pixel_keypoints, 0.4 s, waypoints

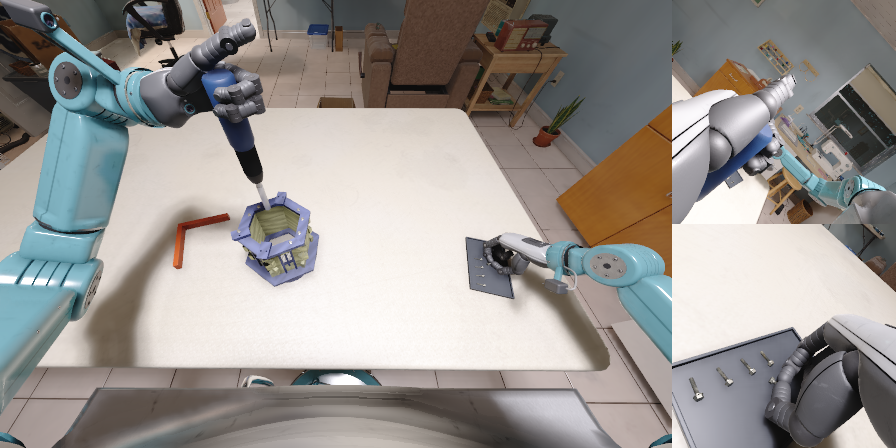R 391 101 570, -15 60 79, -25 -79 56, 0, tips 18 40 106, 20 52 108, 7 45 63. L -98 -111 228, 64 62 -46, -77 52 -37, 0, tips 67 -94 80, 22 -47 82, 5 -41 77. Base. Head 0 55. Camera 524, 0 -57 -82

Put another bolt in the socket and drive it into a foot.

R690519500655565496648551504t500499500i500501500m500500500 L361278496394340497412330498t498499500i500500496m500499495
